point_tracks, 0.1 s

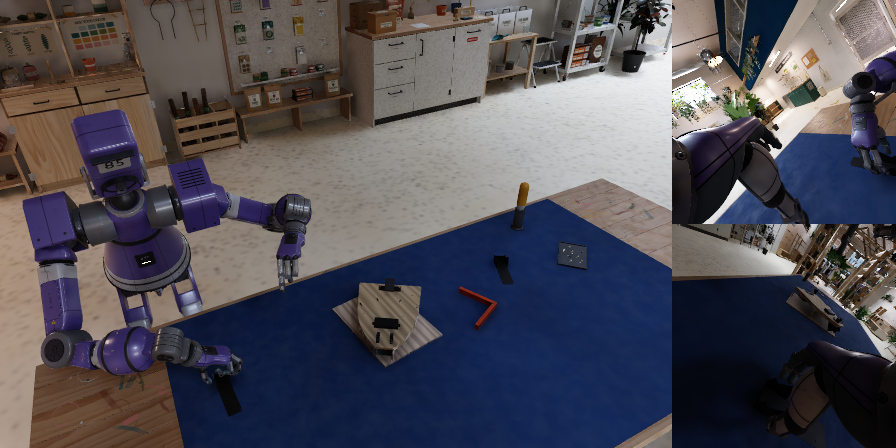R -321 423 1340, 5 84 55, 88 -30 37, 55, tips 15 12 124, 23 82 125, 6 82 125, -10 40 67. L -135 162 1311, 1 99 13, 10 -14 99, 64, tips 15 7 125, 15 -101 125, 6 -44 74, -10 -40 66. Base. Camera 1104, -5 -84 -54
0: (212.1, 344.2, 1.274)
1: (207.0, 379.8, 1.325)
2: (233.1, 368.6, 1.354)
3: (0.015, 0.012, 0.124)
4: (0.023, 0.082, 0.125)
5: (0.006, 0.082, 0.125)
6: (-0.010, 0.040, 0.067)
10: (284.4, 238.9, 1.295)
11: (288.5, 278.3, 1.352)
12: (282.4, 286.1, 1.270)
13: (0.015, 0.007, 0.125)
14: (0.015, -0.101, 0.125)
15: (0.006, -0.044, 0.074)
16: (-0.010, -0.040, 0.066)
base: (0.000, 0.000, 0.000)

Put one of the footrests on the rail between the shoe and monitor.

0: (213.0, 347.6, 1.281)
1: (207.9, 382.9, 1.332)
2: (233.9, 371.7, 1.361)
13: (0.015, 0.006, 0.124)
